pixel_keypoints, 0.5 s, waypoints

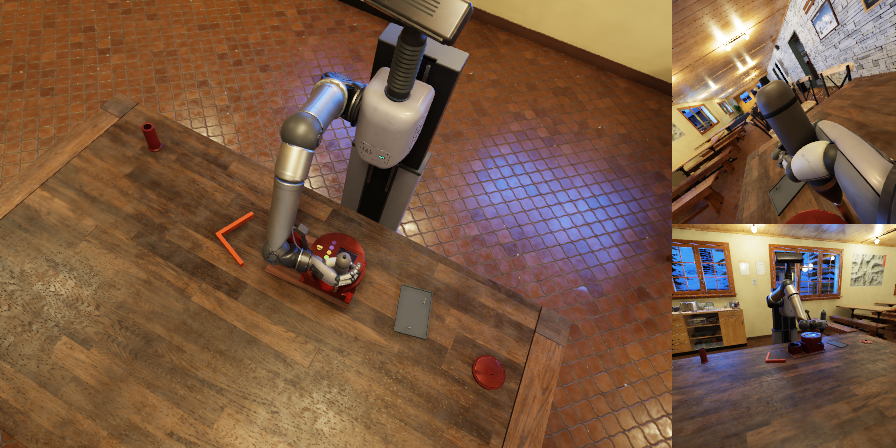R 51 101 1058, 90 -22 38, 37 83 -42, 0, tips 13 48 97, 18 43 102, 3 43 102, -10 43 101. Base. Camera 1168, 10 -51 -85

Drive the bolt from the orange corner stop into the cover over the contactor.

R474579504517555504520566504t504512493i499490496m500499500r499499500 B500500500
